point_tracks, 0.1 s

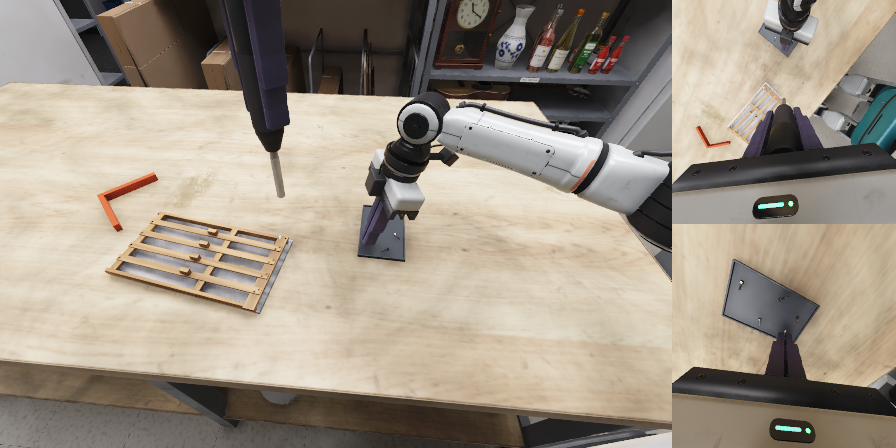R 68 26 601, -22 67 71, 18 74 -65, 2. L -76 -127 322, 0 67 74, 61 59 -53, 36. Base. Camera 496, 0 -67 -74
0: (388.9, 191.5, 0.516)
1: (367.1, 231.7, 0.608)
2: (369.9, 240.3, 0.593)
10: (239.0, -41.5, 0.233)
11: (278.2, 116.3, 0.307)
12: (253.0, 96.4, 0.337)
base: (0.000, 0.000, 0.000)

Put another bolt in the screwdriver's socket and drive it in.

0: (386.7, 188.5, 0.491)
1: (365.3, 226.8, 0.590)
2: (369.9, 237.1, 0.576)
10: (238.4, -42.9, 0.232)
11: (275.4, 113.8, 0.309)
12: (254.7, 97.4, 0.334)
